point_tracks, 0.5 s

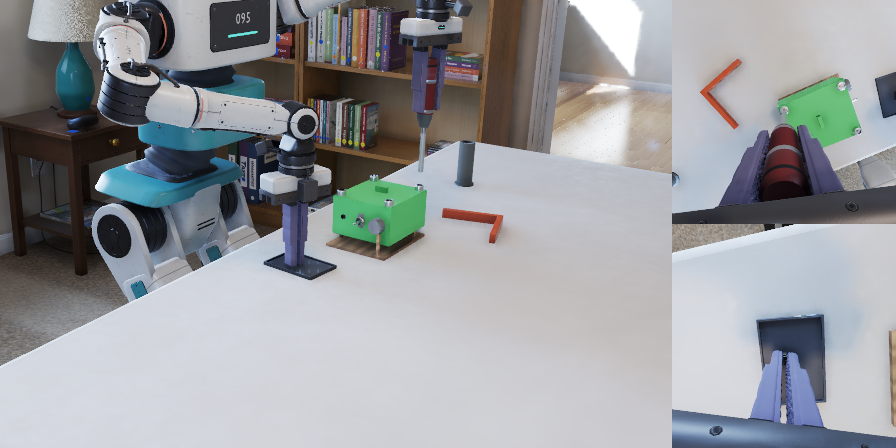R -77 63 1590, -4 94 33, 77 -18 61, 6. L 177 -233 1679, -3 94 34, -74 20 -64, 34. Camera 615, 3 -94 -34
0: (294.8, 194.9, 1.550)
1: (287.8, 258.2, 1.582)
2: (299.1, 255.3, 1.598)
10: (429.8, 41.7, 1.639)
11: (416.0, 105.3, 1.662)
12: (434.6, 102.2, 1.696)

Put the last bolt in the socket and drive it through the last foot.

0: (294.3, 195.2, 1.549)
1: (284.3, 259.2, 1.577)
2: (302.1, 254.4, 1.602)
10: (429.7, 41.2, 1.638)
11: (421.9, 103.8, 1.673)
12: (428.8, 102.6, 1.685)
